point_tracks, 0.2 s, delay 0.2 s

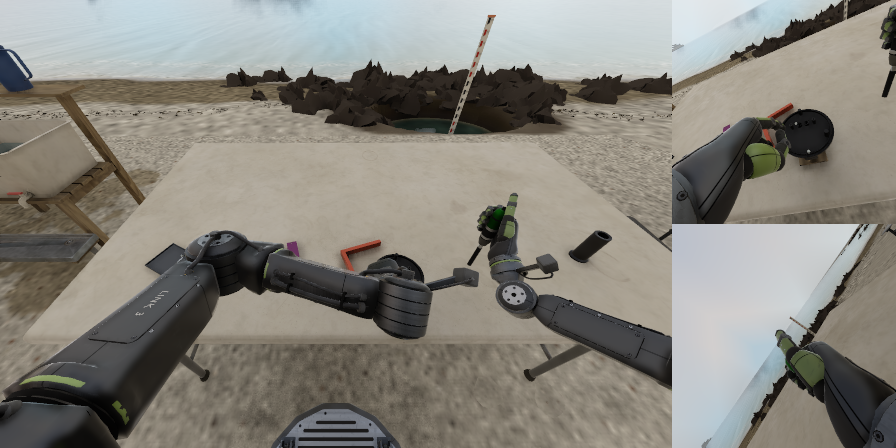R 345 -39 588, -56 -69 46, 83 -46 31, 0, tips 65 96 79, 22 55 87, 5 47 81, -12 46 79, -29 49 77. L 124 151 515, 25 64 73, 22 69 -69, 0, tips 33 -78 94, 29 -110 122, 6 -41 64, -10 -38 59, -22 -38 55. Base. Head 0 45. Camera 585, 0 -71 -71
0: (518.6, 242.5, 0.533)
1: (471.7, 209.0, 0.585)
2: (476.9, 205.5, 0.591)
3: (0.065, 0.096, 0.079)
4: (0.022, 0.055, 0.087)
5: (0.005, 0.047, 0.081)
6: (-0.012, 0.046, 0.079)
7: (-0.029, 0.049, 0.077)
10: (387.3, 264.2, 0.428)
11: (394.1, 296.7, 0.508)
12: (390.6, 288.4, 0.522)
13: (0.033, -0.078, 0.094)
14: (0.029, -0.110, 0.122)
15: (0.006, -0.041, 0.064)
16: (-0.010, -0.038, 0.059)
17: (-0.022, -0.038, 0.055)
base: (0.000, 0.000, 0.000)
head: (0.001, 0.786)

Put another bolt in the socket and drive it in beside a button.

0: (524.3, 222.0, 0.484)
1: (469.4, 190.5, 0.531)
2: (474.3, 186.2, 0.538)
3: (0.064, 0.096, 0.080)
4: (0.022, 0.053, 0.085)
5: (0.005, 0.046, 0.077)
6: (-0.012, 0.044, 0.075)
10: (387.2, 264.2, 0.428)
11: (394.1, 296.7, 0.509)
12: (390.5, 288.4, 0.522)
13: (0.032, -0.078, 0.095)
16: (-0.010, -0.038, 0.058)
